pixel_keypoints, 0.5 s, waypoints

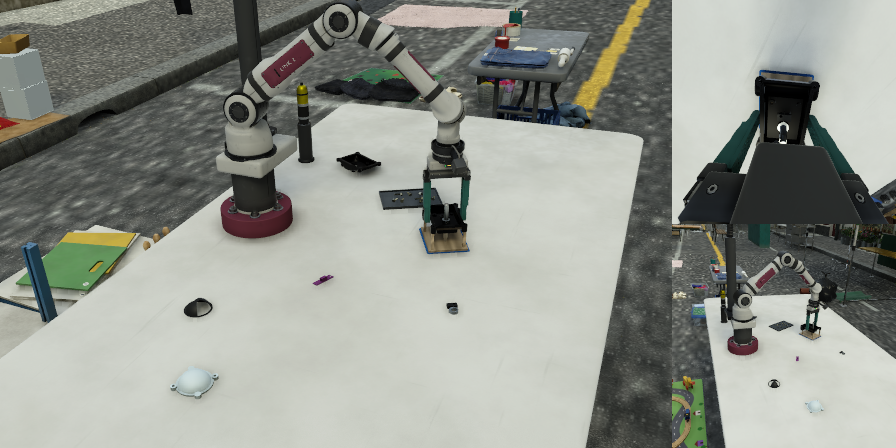R 240 -19 1519, 4 88 47, 100 -6 3, 68. Camera 1535, -4 -88 -47

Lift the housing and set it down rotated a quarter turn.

R602401498583474505618478492
